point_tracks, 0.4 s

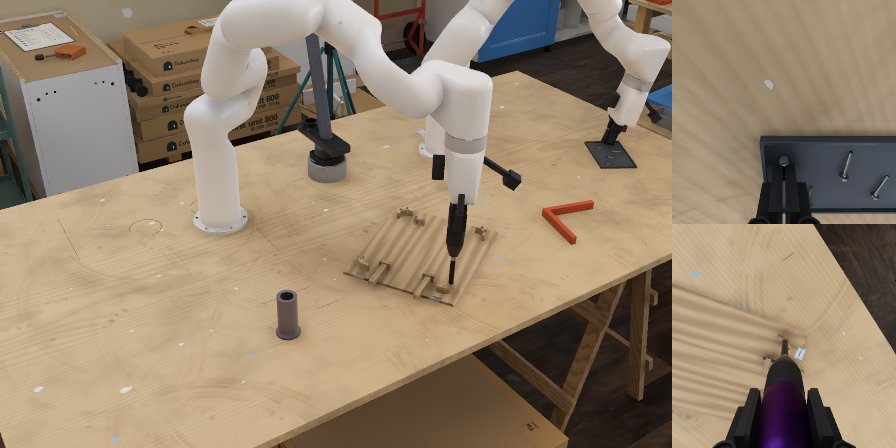R 233 -18 1492, 0 84 55, -12 54 -83, 35. L 752 -242 2141, -26 82 51, 3 53 -85, 2. Camera 983, 0 -84 -54
0: (462.4, 157.9, 1.426)
1: (456.7, 205.9, 1.514)
2: (457.0, 221.2, 1.469)
10: (629.3, 95.0, 2.080)
11: (611.0, 136.4, 2.132)
12: (608.4, 132.9, 2.150)

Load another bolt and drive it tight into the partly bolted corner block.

0: (461.8, 158.9, 1.427)
1: (456.2, 211.5, 1.501)
2: (456.3, 217.2, 1.484)
10: (630.8, 90.6, 2.069)
11: (612.1, 132.1, 2.122)
12: (609.7, 128.9, 2.139)
